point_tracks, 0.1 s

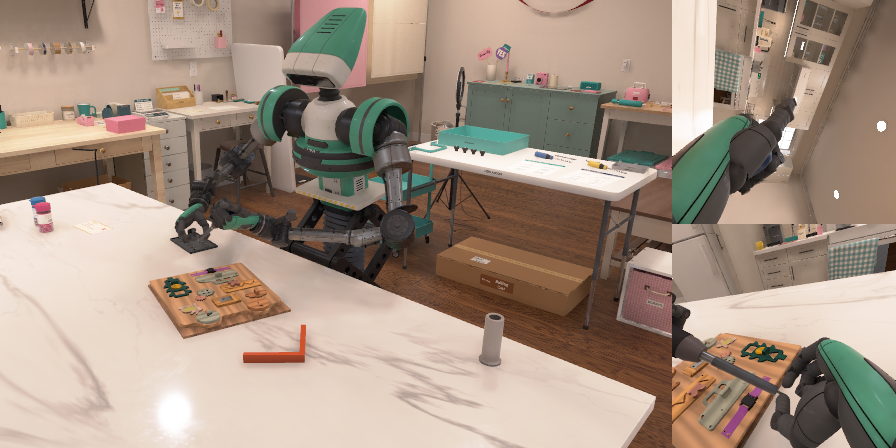R -396 52 1719, 46 81 -36, -75 13 -65, 1, tips 17 35 107, 18 59 108, 7 43 72, -10 39 63, -21 40 56. L -318 -83 1578, -61 -79 -9, 52 -48 71, 0, tips 66 -95 79, 21 -40 77, 5 -39 76, -11 -35 73, -29 -44 74. Base. Camera 713, 2 -94 -34
0: (183.1, 207.6, 1.762)
1: (201.3, 240.5, 1.726)
2: (194.9, 241.6, 1.712)
3: (0.017, 0.035, 0.107)
4: (0.018, 0.059, 0.108)
5: (0.007, 0.043, 0.072)
6: (-0.010, 0.039, 0.063)
7: (-0.021, 0.040, 0.056)
10: (243.3, 227.3, 1.589)
11: (217.8, 189.9, 1.585)
12: (212.8, 193.2, 1.571)
13: (0.066, -0.095, 0.079)
14: (0.021, -0.040, 0.077)
15: (0.005, -0.039, 0.076)
16: (-0.011, -0.035, 0.073)
17: (-0.029, -0.044, 0.074)
base: (0.000, 0.000, 0.000)

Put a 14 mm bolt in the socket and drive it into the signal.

0: (183.1, 207.6, 1.762)
1: (201.8, 240.4, 1.726)
2: (194.5, 241.6, 1.711)
3: (0.017, 0.033, 0.106)
4: (0.017, 0.061, 0.108)
5: (0.006, 0.043, 0.073)
6: (-0.010, 0.040, 0.065)
7: (-0.021, 0.040, 0.058)
10: (243.4, 227.0, 1.589)
11: (217.8, 189.7, 1.585)
12: (212.8, 193.0, 1.571)
13: (0.064, -0.095, 0.080)
14: (0.022, -0.041, 0.072)
15: (0.005, -0.041, 0.071)
16: (-0.011, -0.037, 0.069)
17: (-0.029, -0.045, 0.073)
